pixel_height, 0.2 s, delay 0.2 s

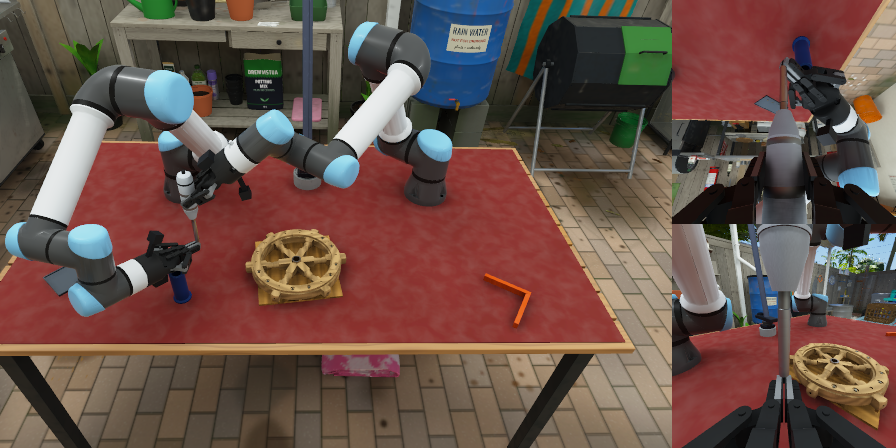R -342 850 872, 60 17 78, 79 0 -61, 2. L -319 692 891, -76 65 -8, 10 -1 -99, 37. Camera 1001, 2 65 76, 100 -4 0

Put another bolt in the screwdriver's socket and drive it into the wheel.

R190247151500500500515 L190194308500500500490
